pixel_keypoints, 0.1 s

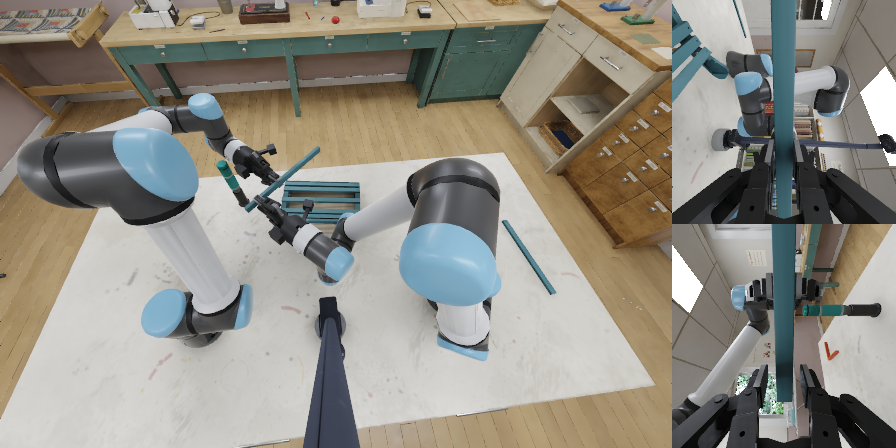R -205 -51 659, -78 -54 31, 0 50 87, 36. L -185 -137 709, 78 54 -31, 0 -50 -87, 18. Camera 847, 0 -50 -87

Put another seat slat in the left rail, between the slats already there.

R457506501426469524427475477 L412404500438428511439434489
